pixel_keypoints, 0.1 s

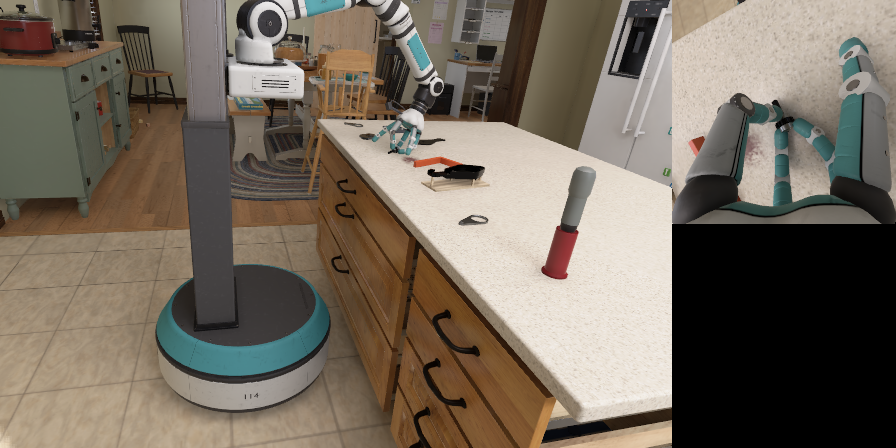R 215 -270 1607, -49 87 9, 68 31 67, 20, tips 0 -17 142, 91 -30 145, 14 13 142, -13 12 142, -91 -30 145. Base. Camera 1184, 6 -91 -41

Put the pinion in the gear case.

R575344500556385503560390497t500502499i499500500m495500500r505499499l501500500 B500500500
